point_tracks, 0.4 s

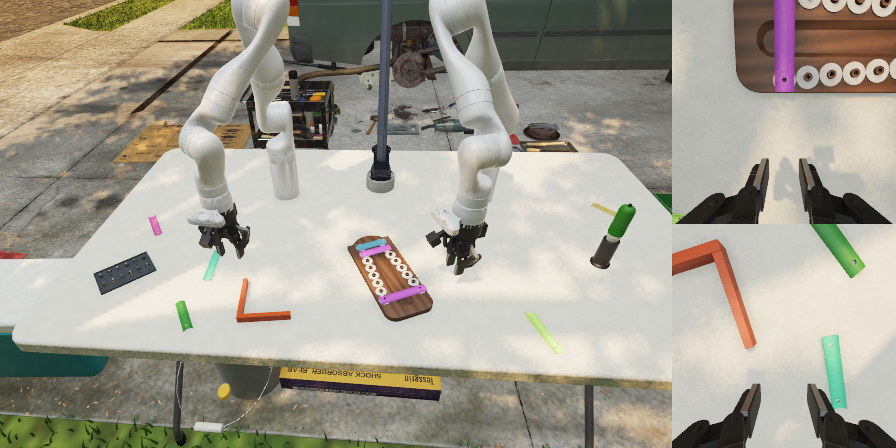R -283 68 1058, 4 78 63, -97 -11 20, 47. L 301 97 999, -1 79 62, -33 -58 74, 30. Camera 790, -3 -78 -62
0: (219.1, 212.8, 0.982)
1: (240.6, 250.1, 1.051)
2: (217.6, 247.0, 1.064)
10: (464.3, 224.0, 0.925)
11: (449.0, 255.0, 1.018)
12: (460.1, 268.1, 0.980)

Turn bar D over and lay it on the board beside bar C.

0: (197.9, 212.6, 1.014)
1: (220.1, 247.6, 1.087)
2: (197.4, 247.5, 1.091)
10: (464.3, 223.9, 0.925)
11: (449.0, 255.0, 1.018)
12: (460.1, 268.0, 0.980)
